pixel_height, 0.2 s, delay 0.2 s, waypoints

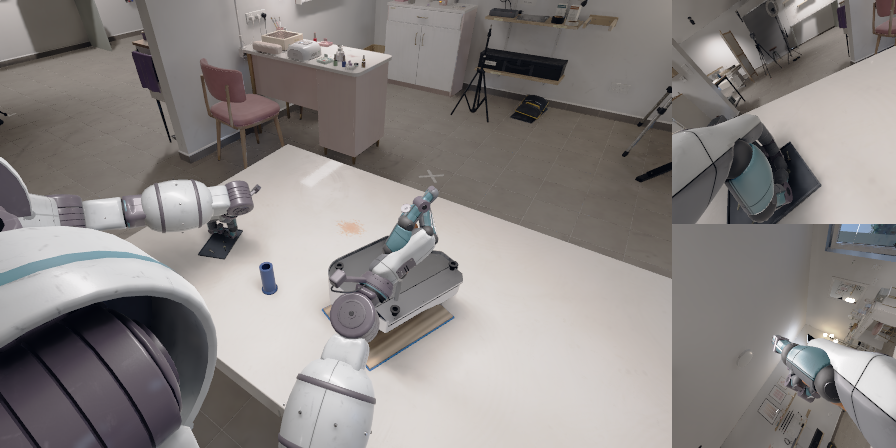R 126 446 628, -2 -32 95, 95 -31 -9, 0, tips 85 117 98, 32 56 91, 7 57 87. L -398 879 1026, 1 100 8, 93 2 -38, 0, tips 24 -49 133, 28 -65 135, 9 -54 83. Base. Camera 884, -1 63 78, 100 1 0

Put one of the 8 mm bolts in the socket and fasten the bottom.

R402198438499499499500t498501500i500500496m500501495 L223232019t501497498i500501499m500499499 B500500500
